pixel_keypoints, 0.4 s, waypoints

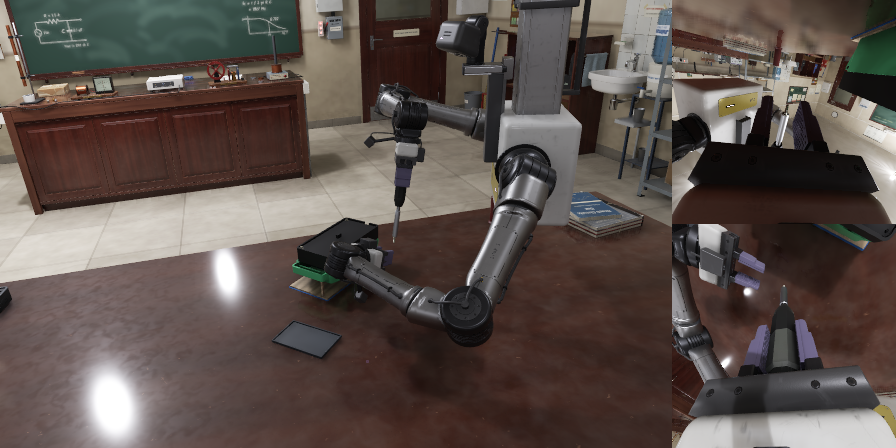R 177 -115 1364, -10 97 24, 8 -23 97, 29. L 125 84 1356, 64 -2 77, -75 -22 62, 28. Base. Camera 779, -6 -91 -41

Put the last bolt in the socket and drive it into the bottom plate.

R561359523557425536556423515 L517528463534542468550549467 B500500500
